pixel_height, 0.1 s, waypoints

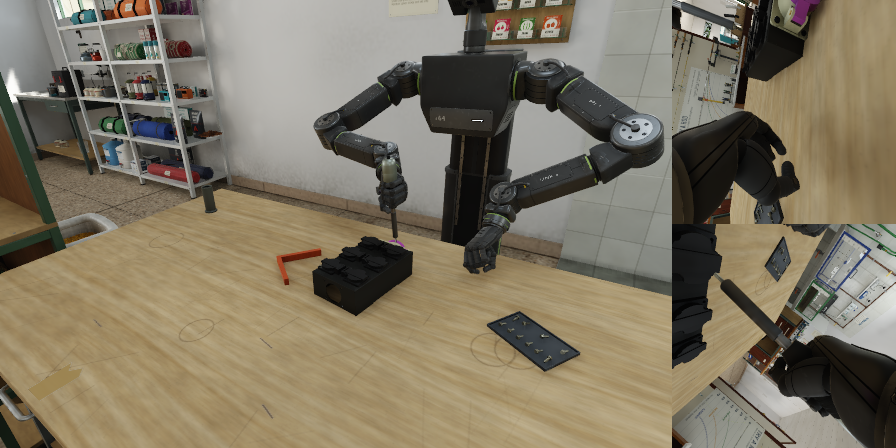R 85 352 853, -64 19 -74, 77 13 -63, 0, tips 31 55 85, 16 28 63, 5 26 63, -7 22 60, -18 23 59. L 337 541 839, 11 87 -48, 96 4 28, 4, tips 15 -28 90, 15 -51 92, 5 -37 62, -9 -34 56, -18 -33 50. Base. Camera 577, -2 42 91, 100 5 0

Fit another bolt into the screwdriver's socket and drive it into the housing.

R341207224494518509500t498503499i501509482m500512484r499514482l500511480 L505288038531435520499t500500500i500500500m500500500l500500500 B500500500
